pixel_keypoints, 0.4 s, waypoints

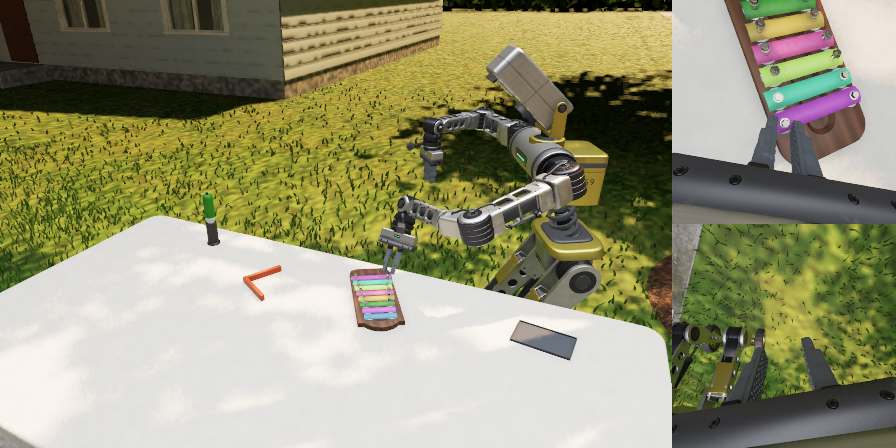R 371 -182 1950, 1 90 43, -25 -41 88, 40. L 166 142 1544, -30 95 0, -88 -28 39, 16. Base. Camera 835, -2 -90 -43

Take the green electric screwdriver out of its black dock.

L563499493 B500500500
